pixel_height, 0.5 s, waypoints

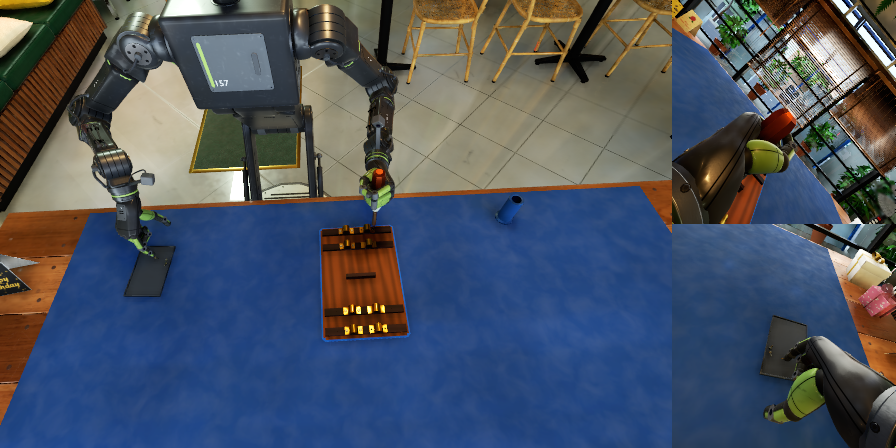R -509 787 460, 28 96 7, -26 15 -95, 53, tips 15 1 125, 15 93 125, 6 43 74, -10 40 66, -22 39 60. L 37 619 452, -70 -5 -71, -71 12 69, 0, tips 35 -64 102, 20 -37 68, 5 -36 68, -9 -32 64, -22 -30 61. Base. Camera 824, -2 85 53, 100 2 0

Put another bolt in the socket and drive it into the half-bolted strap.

R160238025500500500501t501500500i500500500m500500500r500500500l500500500 L358200204501501500500t499498499i500490490m500490491r498489490l500489486 B500500500
